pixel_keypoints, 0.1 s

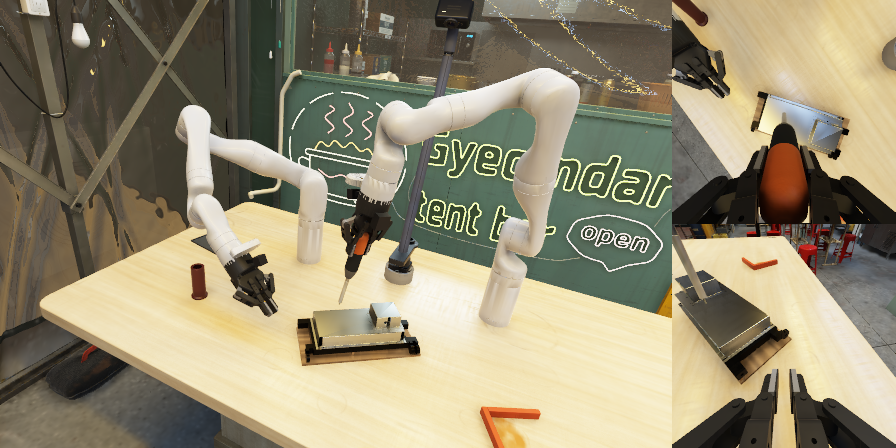R -176 211 995, 59 79 -15, -58 29 -76, 12. L 55 54 927, -24 83 50, 86 -5 50, 35. Camera 1484, 8 -91 -42

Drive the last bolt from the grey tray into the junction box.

R406564500436616500427625500 L549454537546519524530520536
